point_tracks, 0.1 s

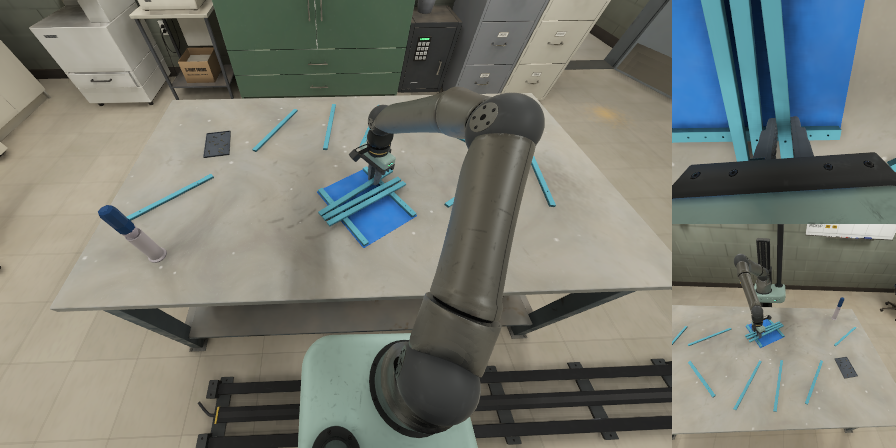R 129 -153 887, 2 56 83, -61 -65 46, 16. Base. Camera 671, 0 -57 -82
0: (377.0, 149.9, 0.788)
1: (376.6, 181.1, 0.878)
2: (369.4, 174.9, 0.895)
base: (0.000, 0.000, 0.000)

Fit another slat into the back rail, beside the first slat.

0: (377.0, 151.1, 0.792)
1: (375.0, 180.7, 0.886)
2: (370.9, 177.3, 0.895)
